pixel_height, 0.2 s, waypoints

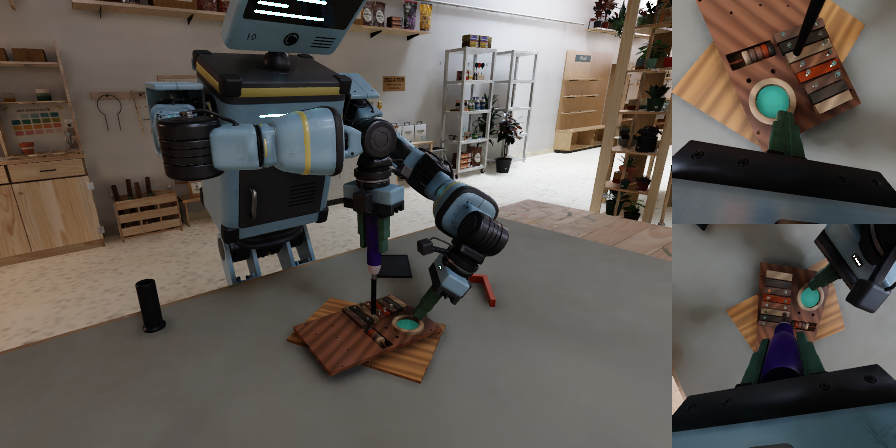R 67 276 705, 2 100 2, 77 0 -64, 34. L 162 429 693, -53 84 6, 12 1 99, 0. Base. Camera 472, -1 31 95, 100 3 0

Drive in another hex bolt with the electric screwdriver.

R373243197500500500486 L419314035501500499501 B500500500
